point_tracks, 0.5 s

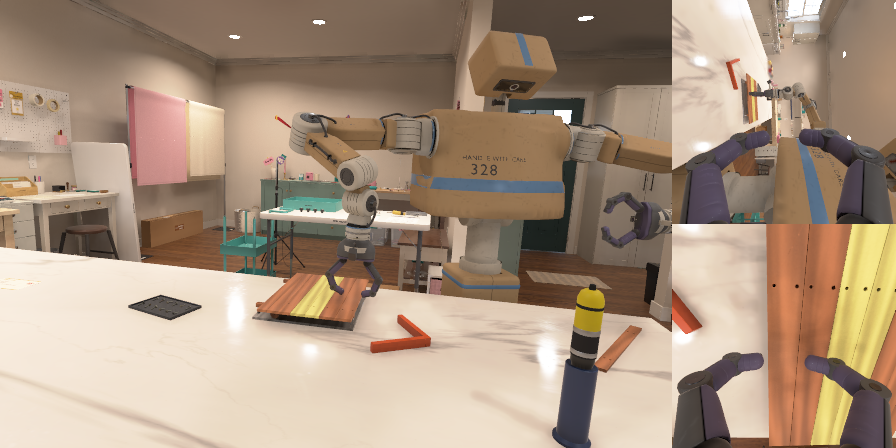R 41 179 1000, -7 98 16, -98 -10 19, 42, tips 0 -29 130, 0 30 131. L 638 -10 964, -99 -2 -10, 4 -99 -16, 30, tips 0 24 130, 0 -23 131. Base. Camera 378, 4 -99 -16
0: (355.3, 248.0, 0.980)
1: (363.9, 297.0, 0.994)
2: (339.1, 293.5, 1.006)
3: (0.000, -0.029, 0.130)
4: (0.000, 0.030, 0.131)
10: (648.3, 220.1, 0.977)
11: (603.8, 208.6, 0.960)
12: (600.9, 229.3, 0.968)
13: (0.000, 0.024, 0.130)
14: (0.000, -0.023, 0.131)
base: (0.000, 0.000, 0.000)

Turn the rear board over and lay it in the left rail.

0: (352.4, 248.5, 0.960)
1: (362.7, 298.3, 0.973)
2: (337.6, 295.7, 0.985)
4: (0.000, 0.029, 0.131)
10: (648.2, 220.1, 0.977)
11: (603.8, 208.5, 0.960)
12: (600.8, 229.4, 0.968)
